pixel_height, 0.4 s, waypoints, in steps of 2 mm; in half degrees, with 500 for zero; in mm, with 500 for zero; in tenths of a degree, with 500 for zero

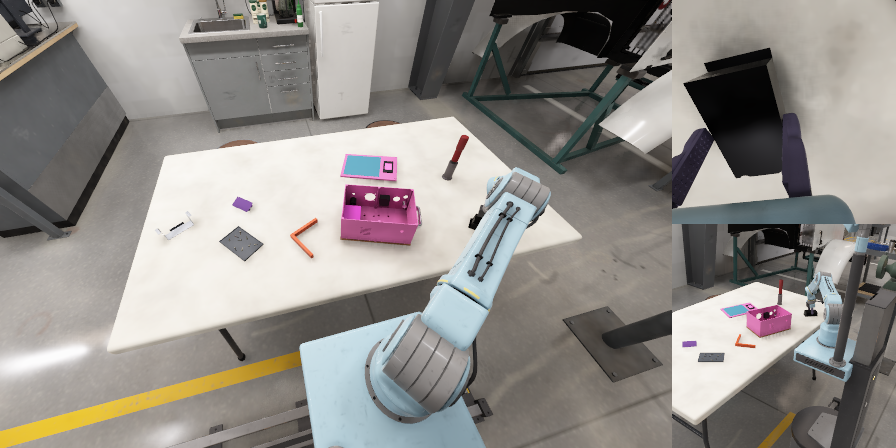R 590 768 604, 16 98 -9, -48 0 -88, 67. Base. Camera 1564, 0 78 63, 100 0 0

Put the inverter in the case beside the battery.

R485226398499500500457 B500500500
